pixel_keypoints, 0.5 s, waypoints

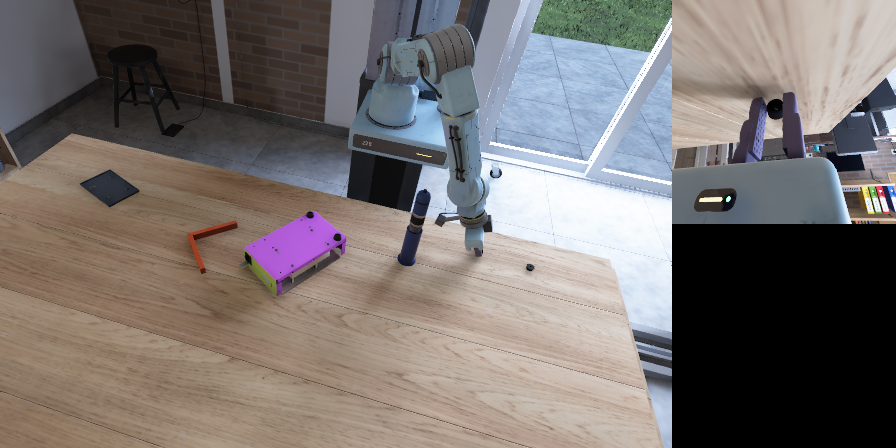R 387 60 1154, 32 76 56, 27 -64 72, 18. Base. Camera 825, 7 -72 -69

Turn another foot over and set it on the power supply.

R651412407657479414658467411
